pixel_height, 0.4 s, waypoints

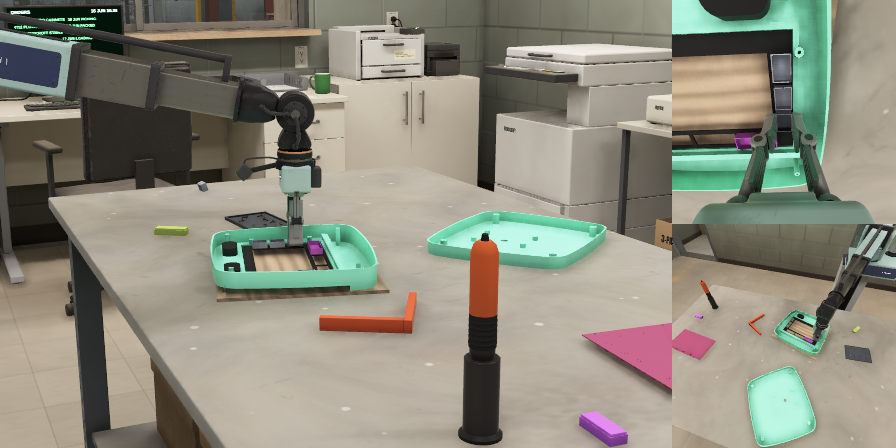R -80 437 1739, -2 100 0, -14 0 99, 19. Base. Camera 473, 0 23 97, 100 1 0

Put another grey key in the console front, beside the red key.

R294235034500500500515
